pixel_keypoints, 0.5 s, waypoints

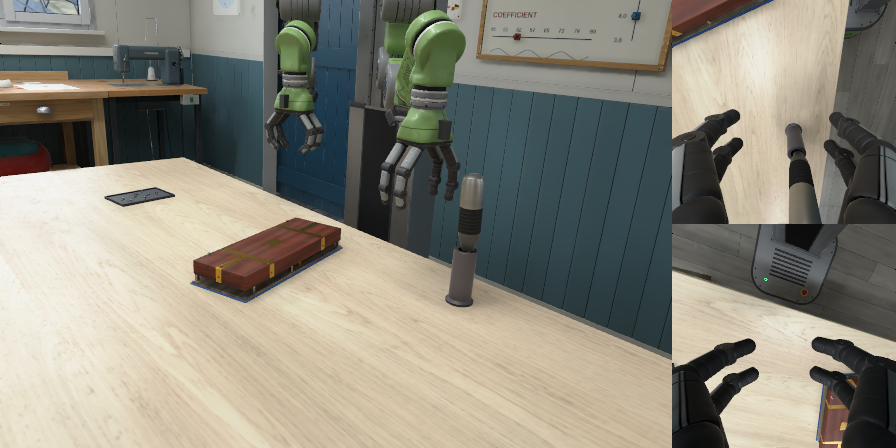R -104 -186 1366, -4 95 32, 86 20 -48, 58, tips 18 -37 137, 18 37 137, -18 37 137, -18 -38 138. L 143 -50 956, -6 95 32, 79 -15 60, 100, tips 19 58 147, 18 -57 147, -18 -58 147, -18 58 147. Base. Camera 423, 5 -95 -32

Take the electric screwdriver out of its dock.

R458313500445384499469390501t500500500i500500500m500500500r500501499 L608360498623456501577472494t500499500i500499500m500500499r500500500 B500500500
